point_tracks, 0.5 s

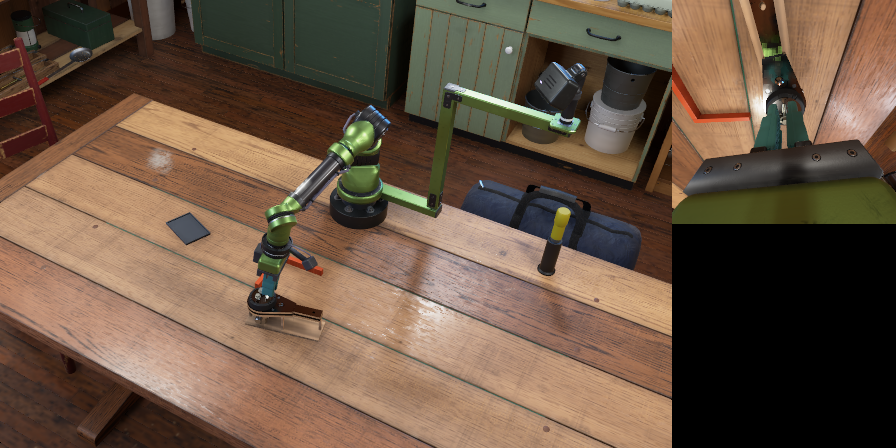R -156 150 1708, -17 75 64, -27 59 -76, 13. Camera 1348, 3 -76 -65
0: (274.7, 249.8, 1.631)
1: (271.2, 281.9, 1.721)
2: (266.4, 291.2, 1.696)

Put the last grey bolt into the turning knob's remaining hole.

0: (285.7, 254.5, 1.632)
1: (273.4, 285.3, 1.718)
2: (270.5, 291.0, 1.702)
